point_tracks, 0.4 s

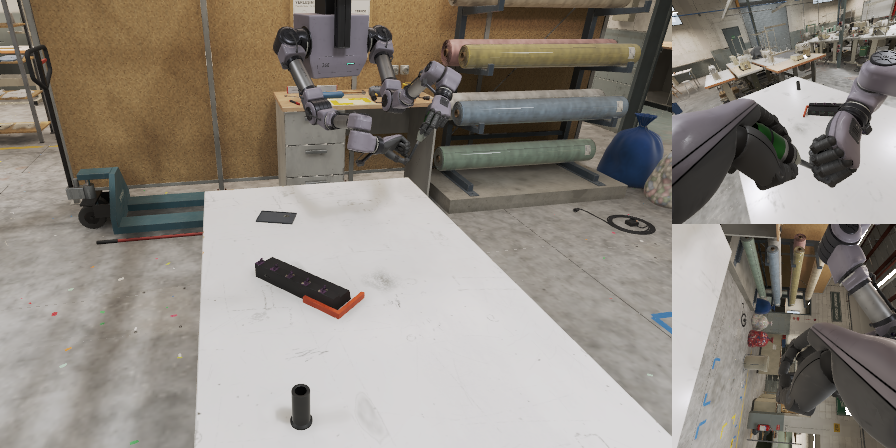R 271 -232 1712, 83 55 7, 34 -61 71, 0, tips 15 40 108, 21 51 109, 5 44 67, -12 41 59, -27 39 53. L 314 -336 1681, -44 84 32, 2 -35 94, 28, tips 14 -25 124, 22 -67 125, 5 -68 125, -12 -43 56, -28 -40 51. Base. Camera 831, 2 -89 -45
0: (381.9, 141.3, 1.703)
1: (408.3, 161.2, 1.705)
2: (409.5, 158.3, 1.719)
3: (0.015, 0.040, 0.108)
4: (0.021, 0.051, 0.109)
5: (0.005, 0.044, 0.067)
6: (-0.012, 0.041, 0.059)
7: (-0.027, 0.039, 0.053)
10: (439.5, 98.9, 1.643)
11: (421.3, 128.6, 1.704)
12: (423.4, 130.8, 1.659)
13: (0.014, -0.025, 0.124)
14: (0.022, -0.067, 0.125)
15: (0.005, -0.068, 0.125)
16: (-0.012, -0.043, 0.056)
17: (-0.028, -0.040, 0.051)
base: (0.000, 0.000, 0.000)

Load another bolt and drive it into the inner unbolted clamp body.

0: (382.0, 141.2, 1.703)
1: (408.4, 161.1, 1.704)
2: (409.7, 158.2, 1.719)
3: (0.016, 0.043, 0.107)
4: (0.021, 0.047, 0.107)
6: (-0.011, 0.042, 0.060)
7: (-0.027, 0.039, 0.054)
10: (439.4, 98.7, 1.641)
11: (421.6, 128.9, 1.694)
12: (422.8, 130.2, 1.663)
13: (0.018, -0.057, 0.112)
14: (0.022, -0.049, 0.119)
15: (0.004, -0.050, 0.117)
16: (-0.012, -0.042, 0.056)
17: (-0.027, -0.040, 0.051)
